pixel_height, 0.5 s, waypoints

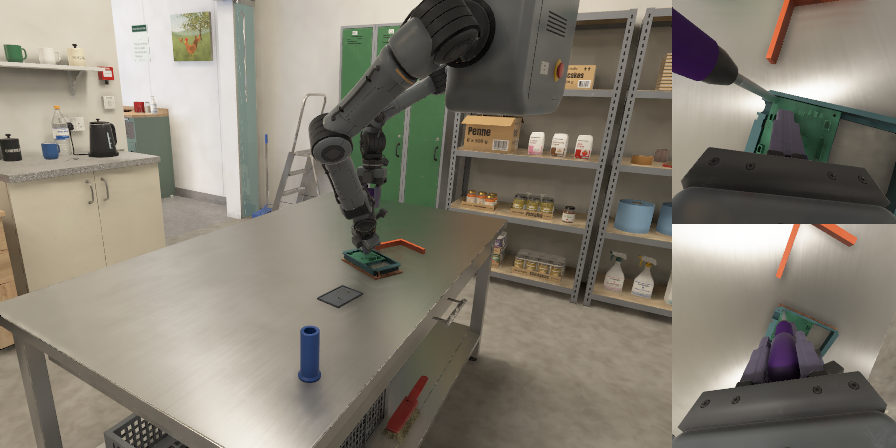R 128 363 1440, 1 100 0, 92 -1 -39, 34. L 121 518 1398, 13 74 66, 59 47 -65, 0. Base. Camera 561, 1 29 96, 100 -3 0

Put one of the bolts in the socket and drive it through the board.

R369203193500500500490 L366249041
